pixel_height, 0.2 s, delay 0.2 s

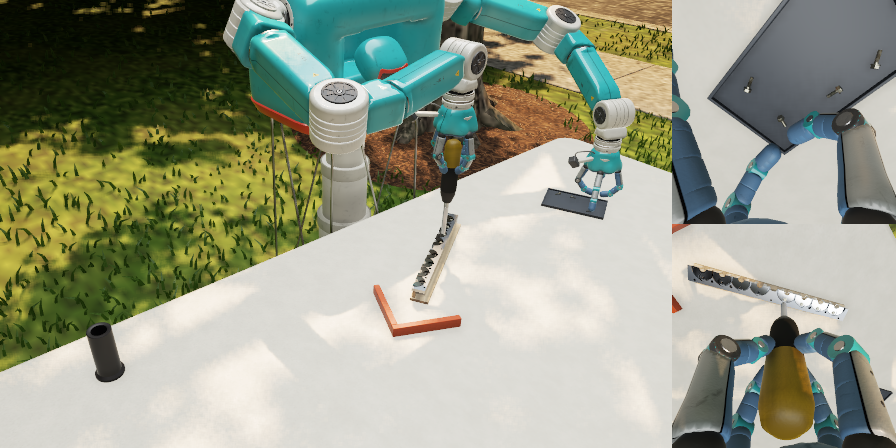R 235 516 1056, 1 100 0, 79 -1 62, 26, tips 0 -19 123, 21 0 122, 0 20 123, -19 0 123. L 656 705 1274, 4 100 -2, -88 5 47, 13, tips 0 13 111, 96 0 108, 0 -13 111, -96 0 108. Base. Camera 734, 0 53 85, 100 0 0

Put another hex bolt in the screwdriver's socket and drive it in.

R450161225500501500485t499523487i471501482m494465475r534501477 L595194028500500500501t500500500i500500500m500500500r500500500 B500500500
